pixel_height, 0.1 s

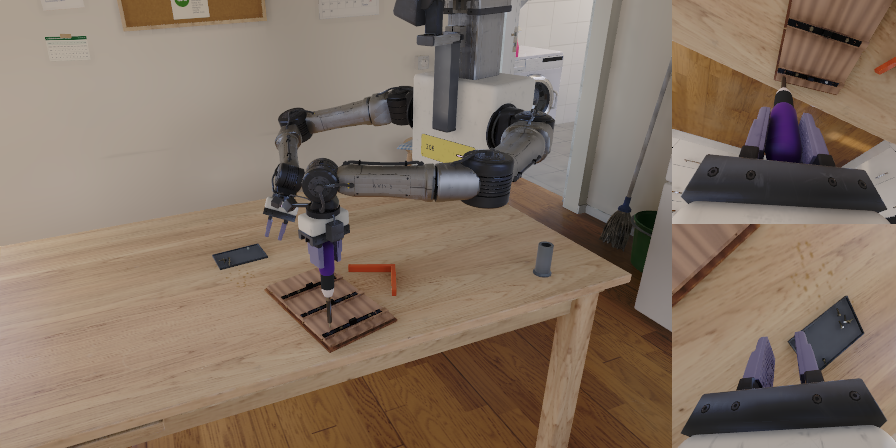R -212 680 1368, -31 87 -40, -94 -33 0, 28. L -46 539 968, -1 100 0, 80 1 61, 34. Base. Camera 763, -2 43 90, 100 4 0

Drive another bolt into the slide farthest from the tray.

R268234077518495499500 L324255226500500500467
